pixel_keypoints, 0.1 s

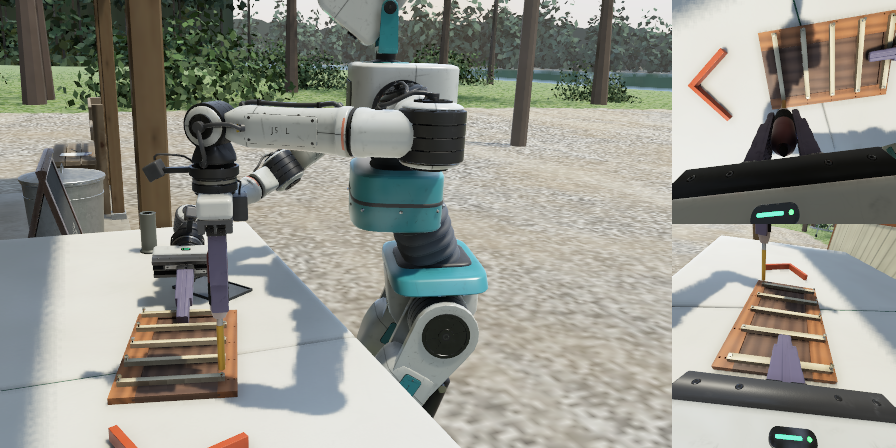R -286 171 1162, 13 68 -72, -99 2 -15, 0. L -173 112 929, 0 97 26, -16 -26 95, 30. Base. Camera 1257, 2 -97 -26

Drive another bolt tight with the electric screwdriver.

R350573504354646507343647507 L371488495375601481375608511 B500500500
